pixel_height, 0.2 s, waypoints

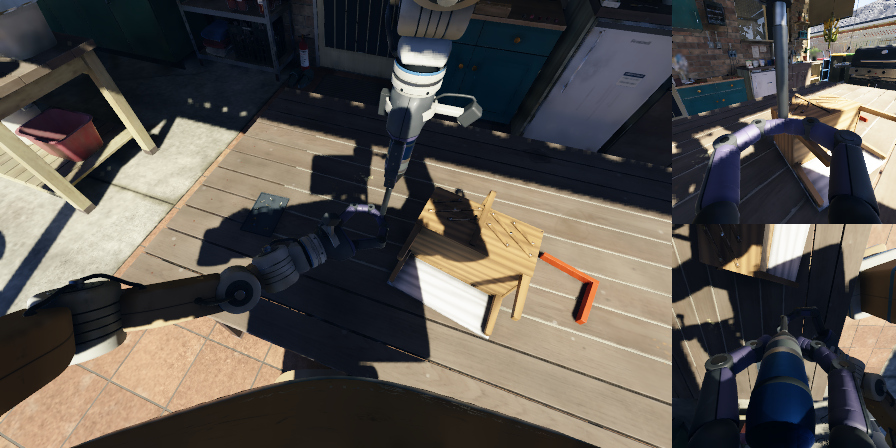R 97 335 339, 0 100 -1, -36 -1 -93, 22, tips 0 -20 145, 0 19 146. L 96 456 339, 86 1 51, 51 0 -86, 0, tips 0 6 129, 0 -4 130. Base. Head 0 55. Camera 679, 0 82 57, 100 0 0

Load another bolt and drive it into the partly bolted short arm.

R393170345500445500485t500522490i500471486 L382214223500500500500t500496497i500507496 B500500500
